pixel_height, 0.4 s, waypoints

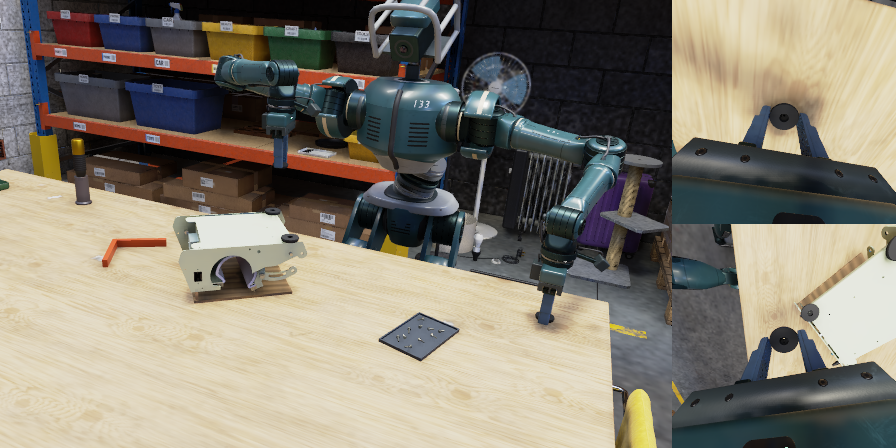R -117 336 1340, 0 100 1, -14 1 -99, 38. L 481 564 1046, 0 100 1, -44 1 -90, 38. Base. Camera 579, 2 35 94, 100 -6 0

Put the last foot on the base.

R280159243500500500462 L546302041500500500463 B500500500
